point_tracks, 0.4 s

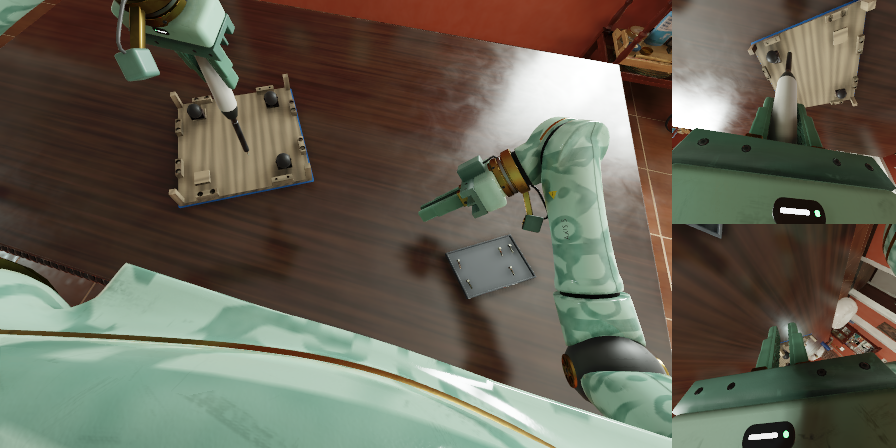R 165 -23 519, -72 39 58, -39 46 -80, 13. L -172 -216 422, 10 14 98, -95 -29 14, 30. Base. Camera 1322, 0 -44 -90
0: (497.0, 178.1, 0.449)
1: (428.4, 206.4, 0.532)
2: (425.8, 214.3, 0.506)
10: (159.5, -0.4, 0.304)
11: (201.7, 70.4, 0.425)
12: (232.2, 77.8, 0.419)
base: (0.000, 0.000, 0.000)

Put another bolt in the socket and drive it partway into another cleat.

0: (499.6, 188.5, 0.437)
1: (433.6, 216.6, 0.528)
2: (436.1, 229.4, 0.513)
10: (100.3, 26.4, 0.309)
11: (167.1, 91.7, 0.429)
12: (179.0, 94.5, 0.426)
